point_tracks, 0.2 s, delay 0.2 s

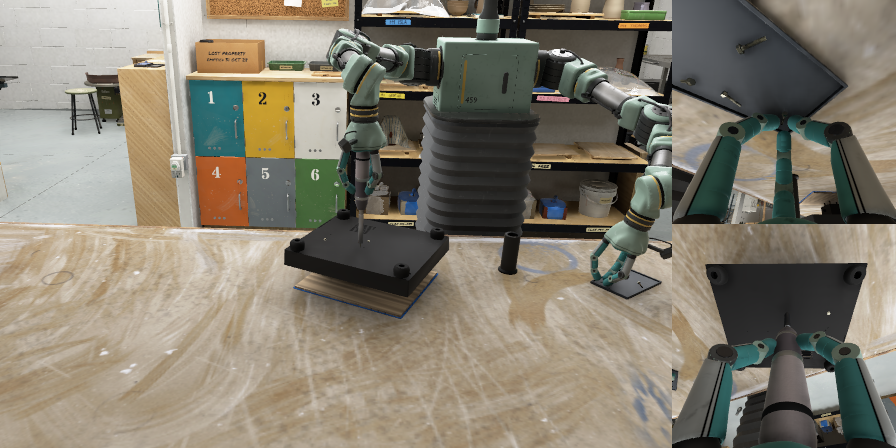R 63 -83 1241, 2 92 38, -52 -32 80, 23, tips 0 -17 145, 22 11 147, -14 7 145. L 653 130 1353, -27 85 45, 12 49 -86, 12, tips 0 14 146, 13 -7 146, -12 -7 147. Base. Camera 641, 1 -93 -38
0: (363.3, 132.9, 1.195)
1: (368.6, 188.5, 1.224)
2: (358.0, 183.5, 1.258)
3: (0.000, -0.017, 0.145)
4: (0.022, 0.011, 0.147)
5: (-0.014, 0.007, 0.145)
10: (628.5, 234.9, 1.299)
11: (607.1, 280.3, 1.339)
12: (600.1, 272.7, 1.367)
13: (0.000, 0.014, 0.146)
14: (0.013, -0.007, 0.146)
15: (-0.012, -0.007, 0.147)
base: (0.000, 0.000, 0.000)

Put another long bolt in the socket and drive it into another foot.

0: (363.8, 136.7, 1.196)
1: (368.9, 192.2, 1.226)
2: (358.6, 187.1, 1.259)
3: (0.000, 0.010, 0.128)
4: (-0.021, -0.013, 0.111)
5: (0.021, -0.008, 0.117)
10: (628.0, 236.5, 1.301)
11: (605.3, 280.3, 1.347)
12: (600.9, 275.5, 1.364)
13: (0.000, 0.005, 0.146)
14: (0.006, -0.004, 0.146)
15: (-0.004, -0.002, 0.146)
